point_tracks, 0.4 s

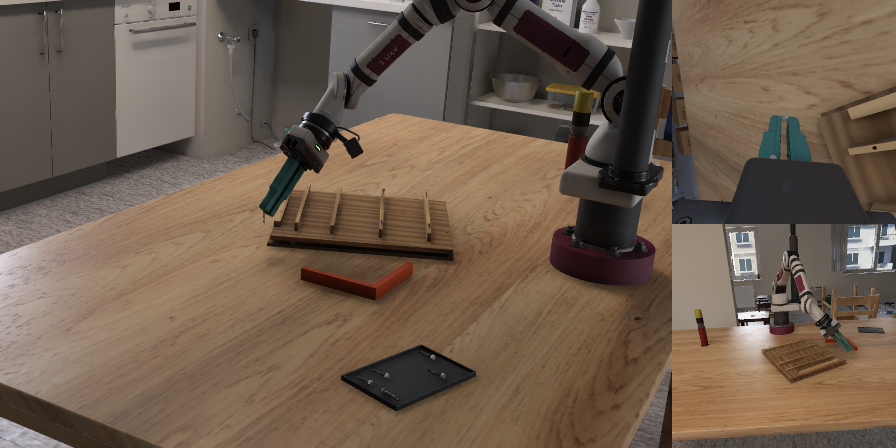R -111 -30 1585, -51 83 -23, 41 47 78, 6. Camera 567, 6 -94 -32
0: (305.8, 147.3, 1.613)
1: (264.8, 201.5, 1.575)
2: (271.9, 209.0, 1.595)

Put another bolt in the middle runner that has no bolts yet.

0: (329.4, 133.4, 1.683)
1: (286.7, 185.6, 1.666)
2: (292.1, 190.3, 1.686)
